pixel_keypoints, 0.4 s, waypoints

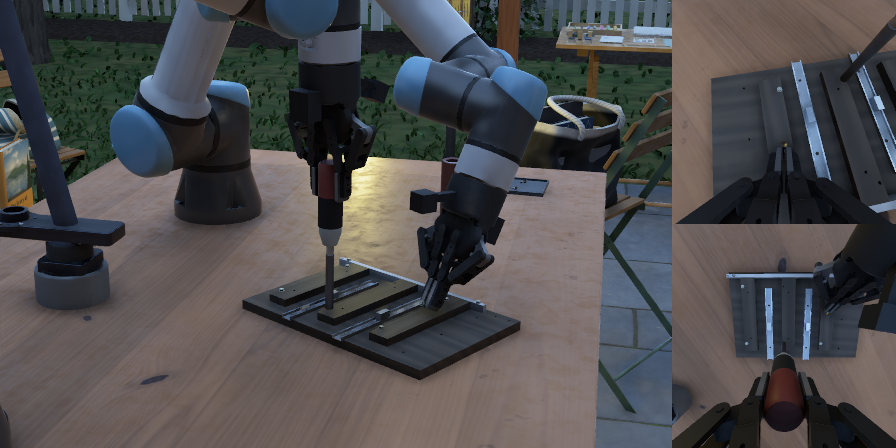R -7 -56 1344, 1 94 33, 72 22 -66, 31. L 128 85 1389, -38 92 2, -59 -26 77, 2. Camera 1324, 0 -95 -31

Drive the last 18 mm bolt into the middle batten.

R493275497485414492503420502 L634471500594596499603602502
